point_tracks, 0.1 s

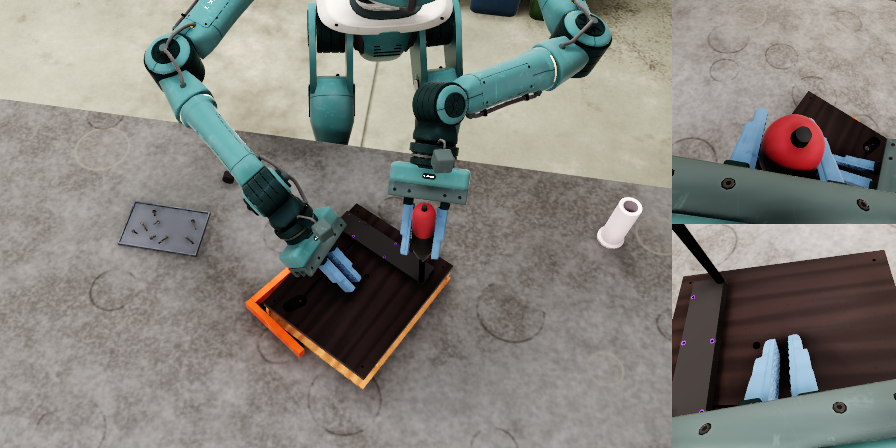R 22 94 1133, 62 68 39, -50 72 -48, 11. L 123 35 995, -11 98 14, -97 -14 19, 33. Base. Camera 1830, 0 -54 -84
0: (302.5, 230.4, 1.086)
1: (353.1, 272.4, 1.141)
2: (343.9, 286.6, 1.126)
10: (430.7, 165.3, 0.978)
11: (401.5, 244.5, 1.000)
12: (437.9, 249.9, 0.990)
base: (0.000, 0.000, 0.000)

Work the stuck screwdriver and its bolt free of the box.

0: (302.7, 234.7, 1.097)
1: (351.8, 275.7, 1.154)
2: (342.8, 289.9, 1.139)
10: (427.7, 166.2, 0.980)
11: (406.5, 246.5, 0.999)
12: (427.1, 249.5, 0.993)
